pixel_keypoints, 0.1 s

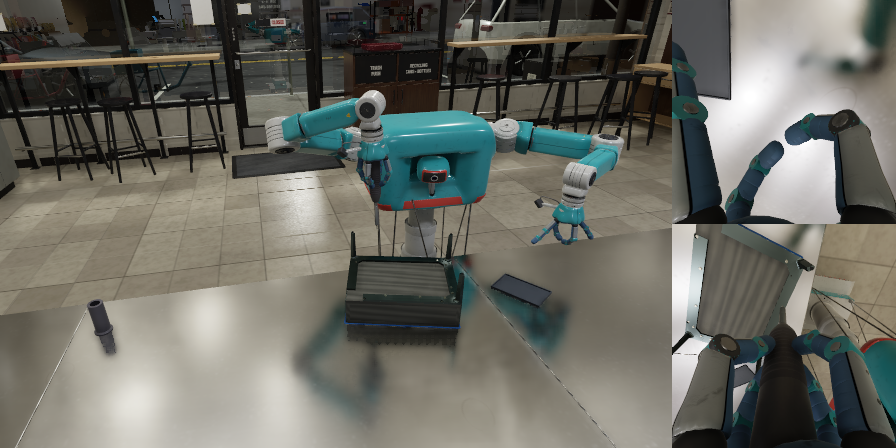R 108 -119 1224, 9 86 51, 45 -49 75, 25, tips 0 -19 122, 18 0 122, 0 19 122, -19 0 122. L 689 55 1332, -1 90 44, -15 -44 89, 7, tips 0 11 111, 92 0 112, 0 -10 111, -95 0 109. Base. Camera 793, -3 -89 -45

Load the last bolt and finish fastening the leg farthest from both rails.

R528378522526442521530436513t501525484i466501475m503465475r534501475 L732471501721520504728528498t500500500i503500497m500500500r499500499 B500500500
